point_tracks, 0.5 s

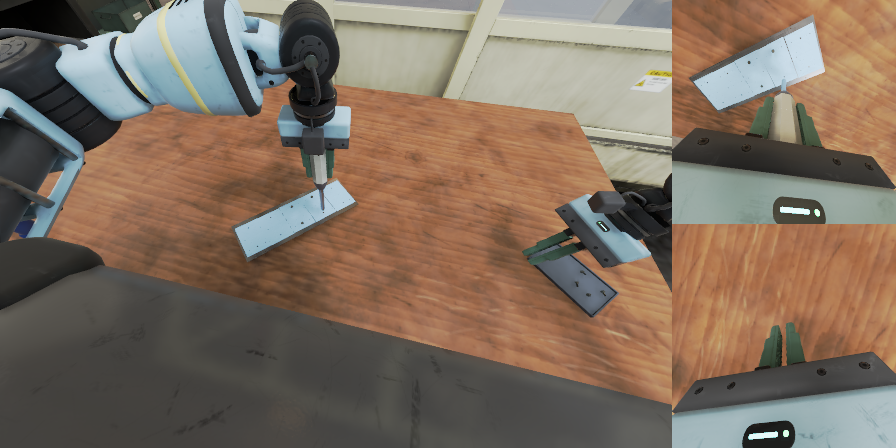R 387 61 436, -46 53 71, -21 -85 49, 8. L -33 -108 449, 0 53 85, 100 5 -3, 30. Base. Camera 1247, 0 -53 -85
0: (617.4, 222.0, 0.351)
1: (538.1, 261.2, 0.430)
2: (528.9, 248.1, 0.443)
10: (313.6, 112.8, 0.347)
11: (330.9, 169.9, 0.448)
12: (306.3, 168.9, 0.450)
base: (0.000, 0.000, 0.000)

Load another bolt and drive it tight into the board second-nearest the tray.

0: (698.7, 246.7, 0.323)
1: (609.9, 283.2, 0.414)
2: (597.0, 268.6, 0.429)
10: (313.7, 112.0, 0.346)
11: (327.2, 169.3, 0.447)
12: (310.0, 168.6, 0.448)
